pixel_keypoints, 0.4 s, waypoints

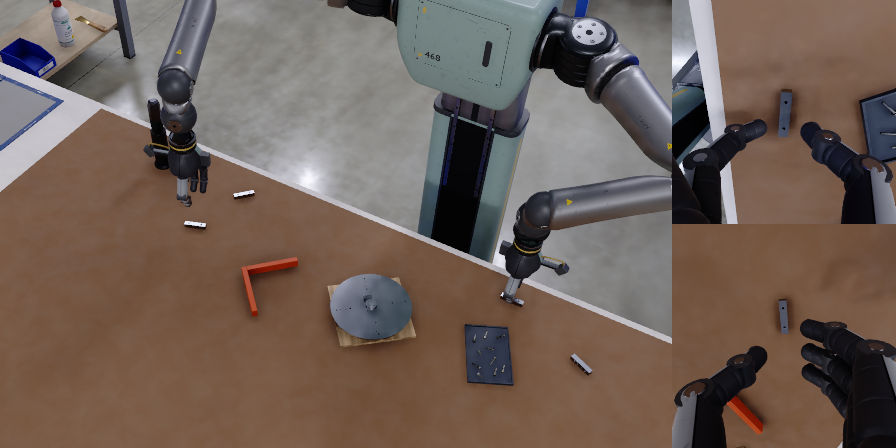R -342 -72 1923, -2 68 73, 15 -72 68, 30, tips 0 -24 145, 23 23 146, 0 23 146, -23 23 146. L 401 148 1842, -2 68 73, -49 63 -60, 29, tips 0 24 145, 23 -103 129, 0 -23 146, -23 -102 129. Base. Camera 1477, 2 -68 -73

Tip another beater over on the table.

R349396500352466499357441501t500500500i500500500m500500500r500500500 L686542497672606496681581498t500500500i500500500m500500501r500500500 B500500500
